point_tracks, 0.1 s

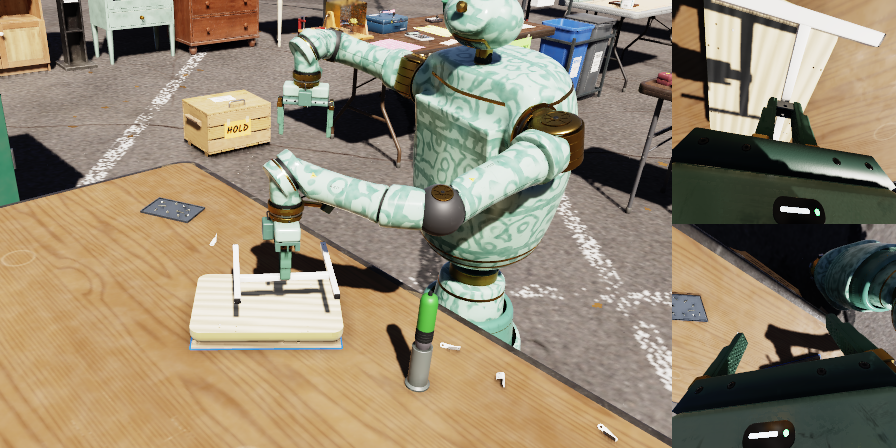R -79 -238 1683, -5 88 47, 100 7 -1, 110. L -103 91 1325, -5 88 46, 15 47 -87, 21. Base. Camera 849, 6 -88 -47
0: (305.5, 83.3, 1.626)
1: (278.5, 127.9, 1.683)
2: (329.3, 131.1, 1.682)
10: (284.7, 215.3, 1.270)
11: (284.6, 273.9, 1.308)
12: (282.9, 263.2, 1.343)
base: (0.000, 0.000, 0.000)

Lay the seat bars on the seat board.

0: (305.4, 83.4, 1.626)
1: (278.5, 128.0, 1.683)
2: (329.3, 131.2, 1.682)
10: (280.1, 230.0, 1.296)
11: (278.9, 284.2, 1.343)
12: (278.6, 278.9, 1.360)
